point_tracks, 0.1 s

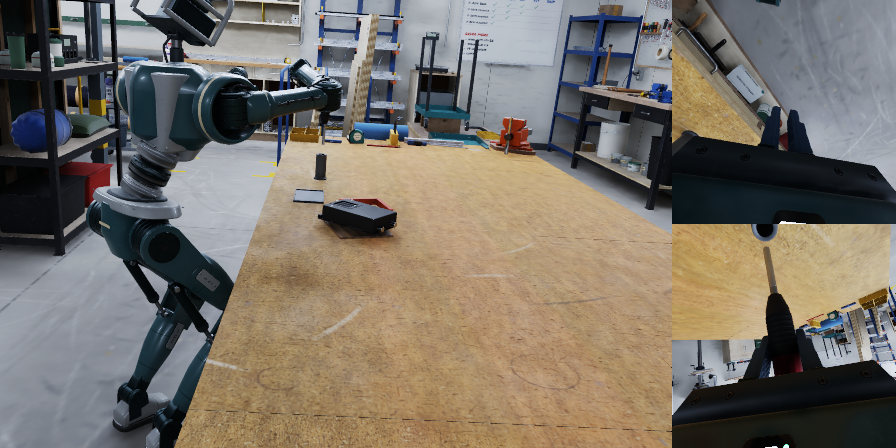R -34 -420 2165, 40 42 81, -82 -22 52, 33. L -361 -324 2207, -7 95 30, -72 -25 65, 12. Base. Camera 511, 6 -95 -30
0: (311.0, 85.2, 2.067)
1: (331.7, 106.5, 2.151)
2: (319.6, 104.7, 2.179)
10: (236.5, 100.8, 2.172)
11: (233.3, 133.5, 2.218)
12: (238.6, 134.8, 2.197)
base: (0.000, 0.000, 0.000)

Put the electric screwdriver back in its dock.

0: (310.7, 85.1, 2.067)
1: (327.7, 105.8, 2.159)
2: (323.1, 105.1, 2.170)
10: (236.5, 100.7, 2.172)
11: (233.2, 133.3, 2.218)
12: (238.5, 134.7, 2.197)
